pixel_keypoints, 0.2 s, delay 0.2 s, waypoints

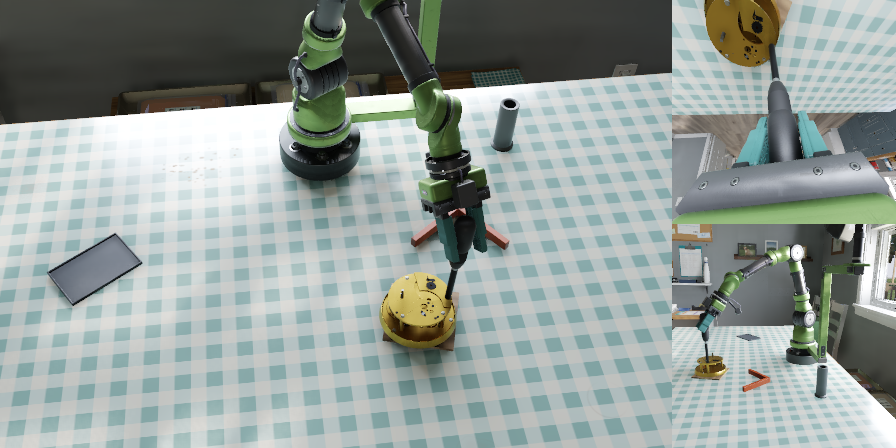R 203 38 1274, 23 93 28, 92 -30 26, 39. Camera 1974, 0 -65 -76

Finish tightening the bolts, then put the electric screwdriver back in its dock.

R613428502613543503641529501
